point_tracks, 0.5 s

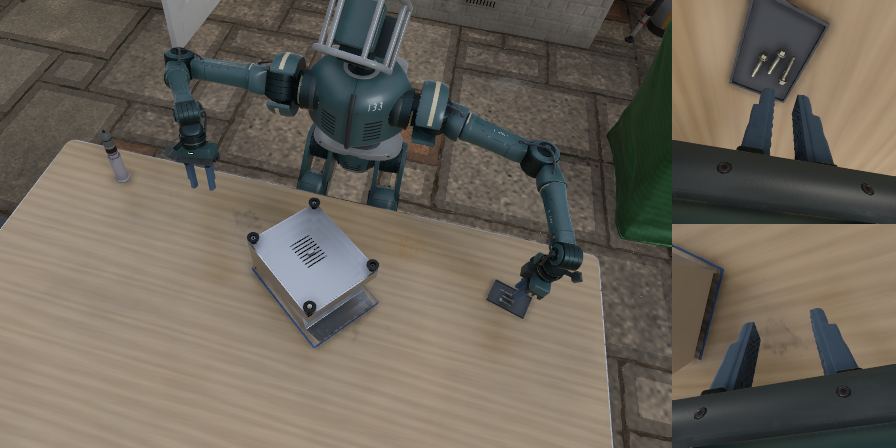R -369 -110 1441, 5 83 55, -95 -13 28, 46. L 509 183 1436, -25 50 83, -35 76 -55, 17. Base. Camera 1332, 6 -58 -81
0: (193.6, 143.7, 1.375)
1: (212.6, 184.6, 1.432)
2: (191.9, 182.0, 1.450)
10: (544.0, 270.8, 1.336)
11: (517.7, 294.6, 1.425)
12: (519.7, 283.4, 1.446)
base: (0.000, 0.000, 0.000)

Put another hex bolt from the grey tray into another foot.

0: (193.6, 143.7, 1.375)
1: (212.6, 184.6, 1.432)
2: (191.9, 182.1, 1.450)
10: (541.6, 279.1, 1.381)
11: (517.1, 301.6, 1.471)
12: (520.5, 291.3, 1.491)
